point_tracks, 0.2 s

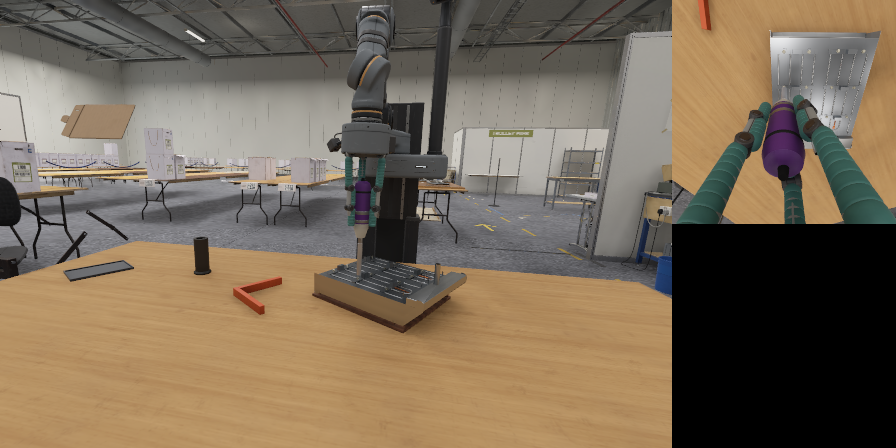R 56 -11 702, -4 98 19, -2 -19 98, 36. Base. Camera 1086, 2 -98 -19
0: (363.2, 162.2, 0.678)
1: (361.6, 220.2, 0.674)
2: (359.1, 215.6, 0.729)
base: (0.000, 0.000, 0.000)

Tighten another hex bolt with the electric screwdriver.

0: (361.9, 161.2, 0.678)
1: (359.8, 217.6, 0.692)
2: (358.9, 216.0, 0.712)
